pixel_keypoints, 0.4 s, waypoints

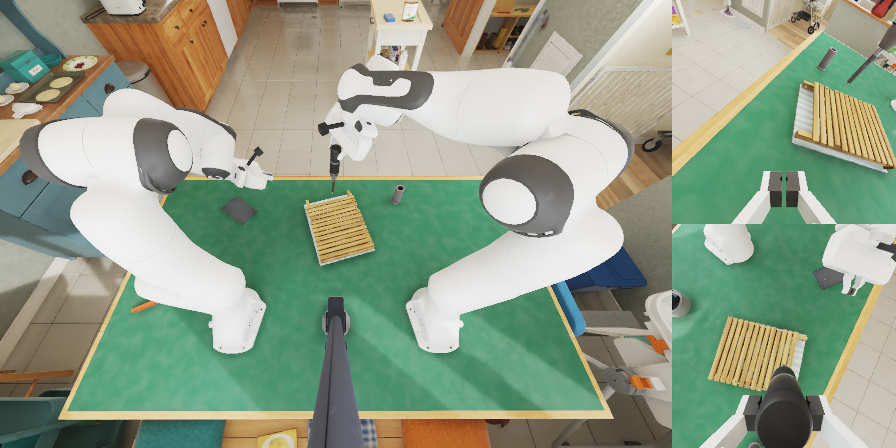R 1 -246 755, -46 63 62, -49 -77 41, 36. L -281 -200 944, 81 8 58, 44 57 -69, 3. Head 0 60. Camera 1656, 0 -50 -87

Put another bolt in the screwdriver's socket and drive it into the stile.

R539371490524425497516411492 L389419479418439500414435508 E500500
